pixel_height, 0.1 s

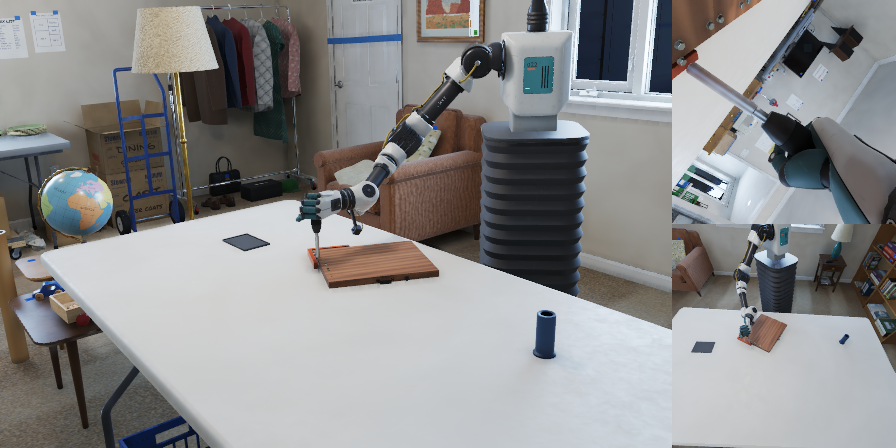R -142 523 1858, -99 2 14, -14 -2 -99, 0, tips 35 64 103, 20 38 68, 6 37 67, -9 34 62, -23 34 57. Base. Camera 692, -1 29 96, 100 4 0

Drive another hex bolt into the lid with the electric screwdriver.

R293212165500500499500t499501499i502509490m500508490r500509489l499508494 B500500500
